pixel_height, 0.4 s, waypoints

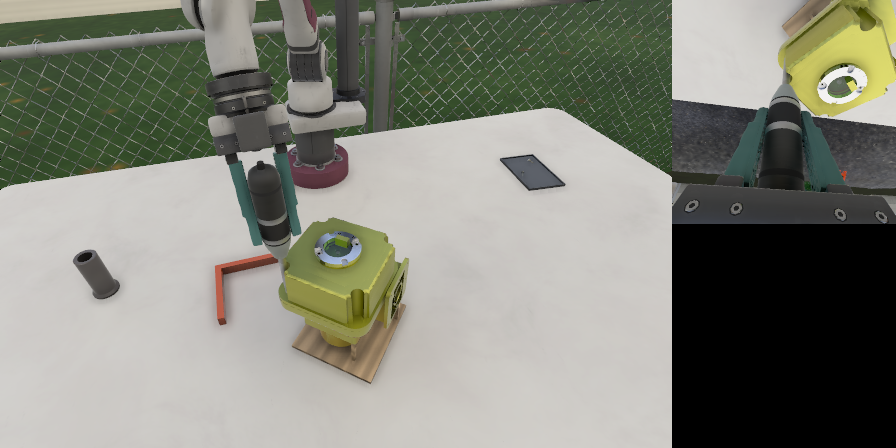R -83 296 336, 15 91 -39, 95 -3 31, 35. Camera 561, -2 65 76, 100 4 0

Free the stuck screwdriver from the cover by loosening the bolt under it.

R274228266499500500465
